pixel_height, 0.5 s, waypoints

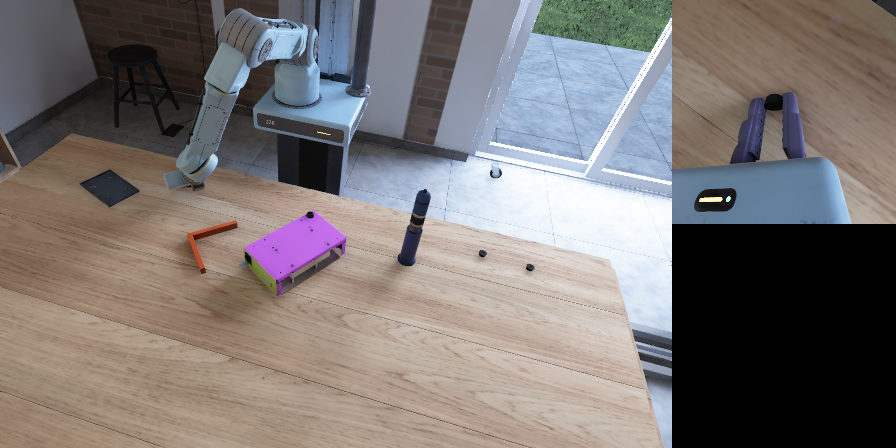R -367 802 996, -31 78 54, 87 1 49, 20. Base. Camera 825, 5 69 73, 100 -7 0

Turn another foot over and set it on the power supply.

R192183018536499520496 B500500500
